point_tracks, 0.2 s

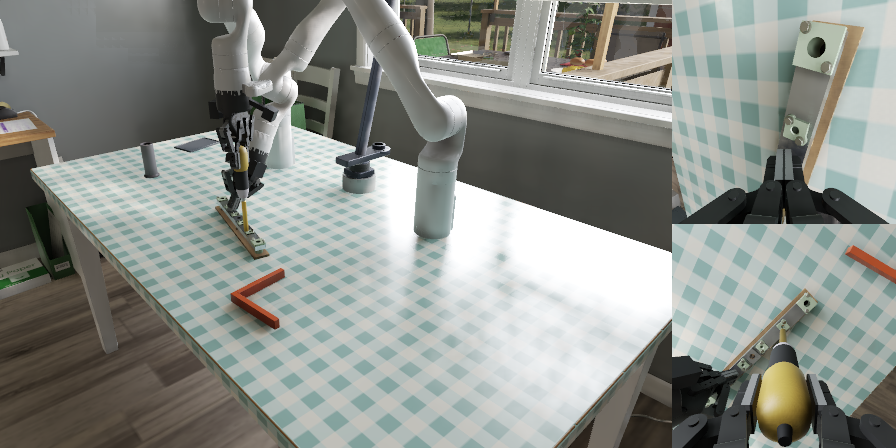R -214 -152 1124, 1 90 43, -29 41 -86, 36. L -262 -58 1308, -37 92 9, 66 19 73, 0. Camera 1339, -1 -90 -44
0: (233.2, 99.8, 1.073)
1: (243.9, 150.8, 1.148)
2: (232.3, 158.3, 1.099)
10: (250.2, 156.9, 1.297)
11: (236.6, 201.3, 1.315)
12: (230.4, 199.5, 1.301)

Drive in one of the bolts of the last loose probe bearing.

0: (233.2, 101.7, 1.075)
1: (243.1, 153.0, 1.146)
2: (233.5, 159.3, 1.106)
10: (250.0, 160.7, 1.301)
11: (236.5, 204.9, 1.319)
12: (230.3, 203.2, 1.304)
